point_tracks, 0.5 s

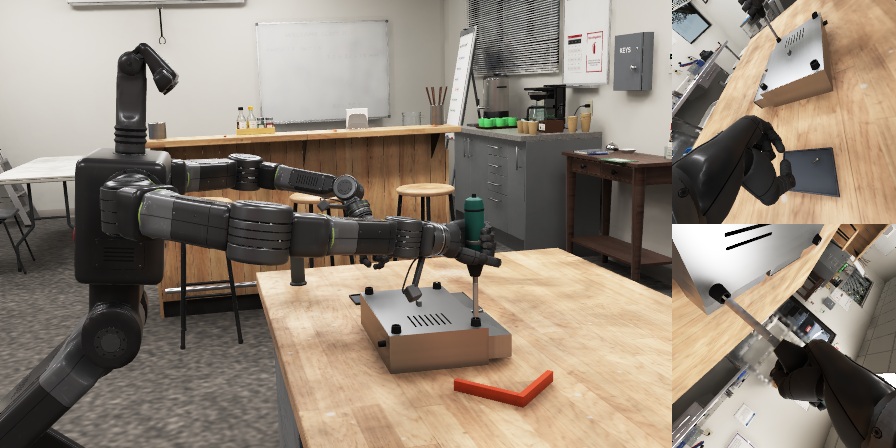R 325 54 1380, 98 8 -16, 16 0 99, 0, tips 37 66 101, 19 34 73, 5 32 73, -9 28 70, -20 27 69. L 95 116 1862, 4 98 18, -62 -11 77, 4, tips 18 -33 106, 18 -61 108, 6 -43 74, -10 -40 66, -21 -39 59. Base. Camera 1303, -4 -98 -19
0: (442.9, 246.2, 1.400)
1: (507.3, 251.5, 1.370)
2: (506.5, 251.1, 1.390)
3: (0.037, 0.066, 0.101)
4: (0.019, 0.034, 0.073)
5: (0.005, 0.032, 0.073)
6: (-0.009, 0.028, 0.070)
7: (-0.020, 0.027, 0.069)
10: (370.6, 222.4, 1.841)
11: (369.1, 267.9, 1.872)
12: (375.3, 269.4, 1.853)
13: (0.018, -0.033, 0.106)
14: (0.018, -0.061, 0.108)
15: (0.006, -0.043, 0.074)
16: (-0.010, -0.040, 0.066)
17: (-0.021, -0.039, 0.059)
base: (0.000, 0.000, 0.000)

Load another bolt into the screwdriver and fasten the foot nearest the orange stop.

0: (443.6, 247.7, 1.399)
1: (507.9, 253.6, 1.370)
2: (507.1, 253.1, 1.389)
3: (0.033, 0.074, 0.096)
4: (0.022, 0.044, 0.053)
5: (0.005, 0.044, 0.055)
6: (-0.010, 0.042, 0.049)
7: (-0.022, 0.040, 0.047)
10: (370.5, 222.4, 1.841)
11: (369.1, 267.9, 1.871)
12: (375.2, 269.4, 1.853)
13: (0.018, -0.034, 0.107)
15: (0.006, -0.044, 0.074)
16: (-0.010, -0.040, 0.065)
17: (-0.022, -0.039, 0.059)
